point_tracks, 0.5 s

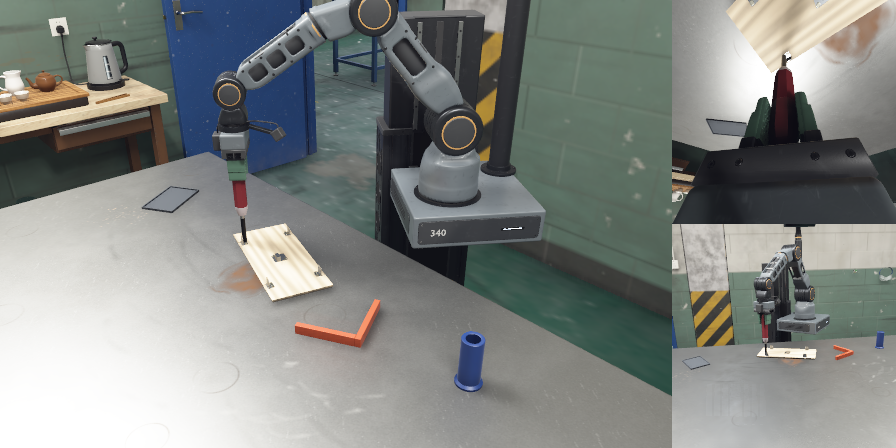R -223 -119 1350, 1 88 47, 4 47 -88, 28. Base. Camera 1477, -2 -88 -47
0: (232.4, 120.0, 1.293)
1: (238.5, 166.6, 1.371)
2: (236.2, 175.0, 1.328)
base: (0.000, 0.000, 0.000)

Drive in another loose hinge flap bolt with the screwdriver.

0: (232.9, 124.4, 1.297)
1: (238.7, 173.0, 1.363)
2: (237.8, 176.5, 1.345)
